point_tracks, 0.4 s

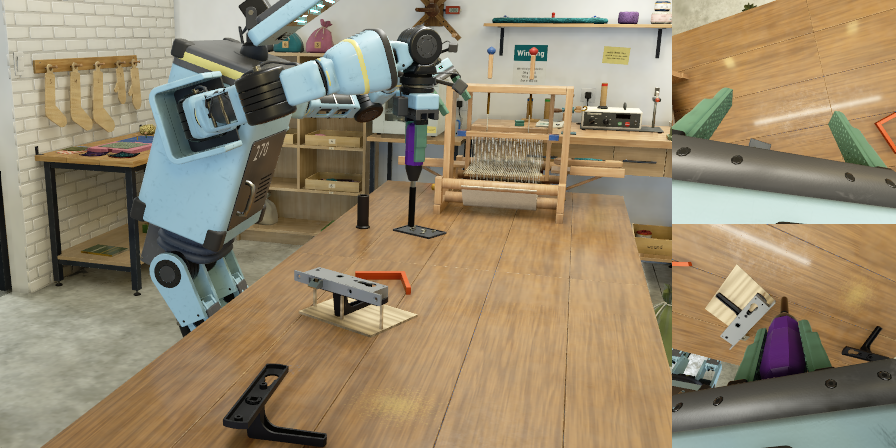R 156 -138 1516, -1 97 25, 28 24 -93, 34. L 336 -339 2161, 55 83 6, -62 45 -65, 110. Base. Camera 637, 1 -97 -24
0: (416.3, 91.7, 1.487)
1: (409.2, 151.2, 1.541)
2: (419.3, 155.3, 1.491)
10: (431.4, 66.3, 2.154)
11: (442.3, 110.6, 2.120)
12: (466.1, 94.5, 2.203)
base: (0.000, 0.000, 0.000)

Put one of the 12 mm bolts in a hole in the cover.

0: (416.0, 90.7, 1.488)
1: (412.1, 151.4, 1.527)
2: (415.9, 152.9, 1.508)
10: (431.2, 66.2, 2.156)
11: (442.1, 110.5, 2.121)
12: (465.8, 94.5, 2.205)
base: (0.019, -0.045, 0.000)
